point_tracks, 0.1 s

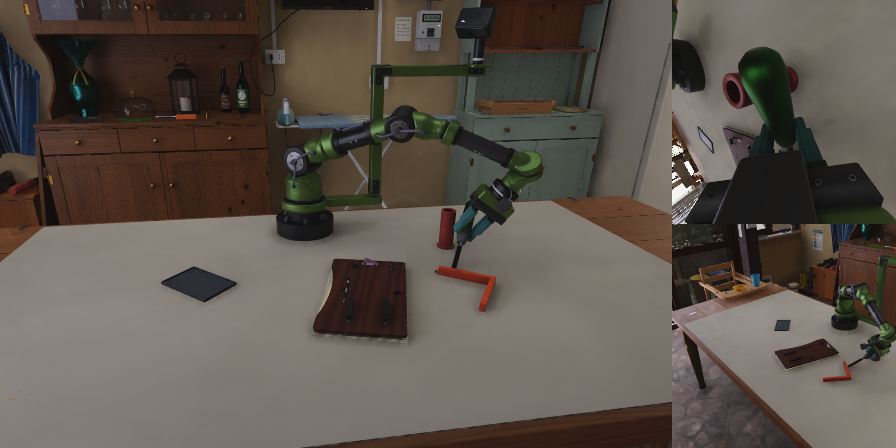R 330 18 1158, -55 70 45, 82 54 17, 33. Camera 507, 0 -93 -36
0: (497.4, 196.1, 1.103)
1: (455.8, 224.6, 1.153)
2: (471.8, 235.7, 1.162)

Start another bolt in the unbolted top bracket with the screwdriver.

0: (497.8, 195.5, 1.107)
1: (461.2, 227.3, 1.160)
2: (467.3, 231.5, 1.163)
